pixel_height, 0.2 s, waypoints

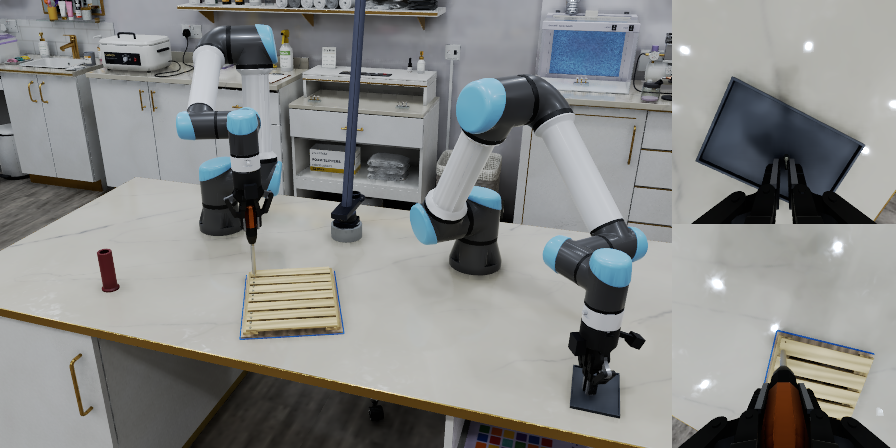R -242 717 1625, 1 100 -2, 95 -1 31, 30. L 518 876 1121, -1 100 0, 11 0 -99, 8. Camera 905, -1 41 91, 100 2 0

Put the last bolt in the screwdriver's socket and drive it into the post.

R250222182500500500491 L589382027500500500495
